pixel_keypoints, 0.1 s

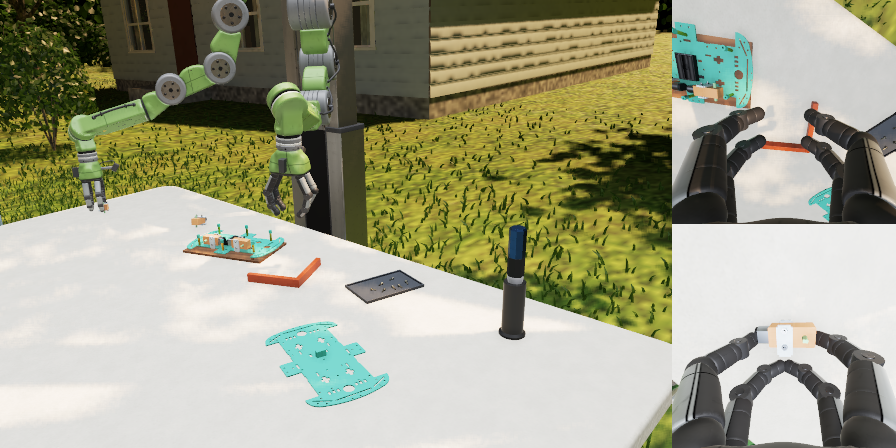R -792 -59 1851, 7 96 25, 29 22 -93, 57, tips 18 -35 147, 18 38 146, -18 5 145, -18 -5 145. L -108 -37 1352, 1 93 36, 95 11 -29, 43, tips 18 30 146, 18 -30 147, -18 -29 147, -18 29 147. Base. Camera 550, -5 -94 -33

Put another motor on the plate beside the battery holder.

R258409491266461487263465494t500517497i500474494m500479489r500521489 L445404510454477517429466519t500500500i500500500m500500500r500500500 B500500500
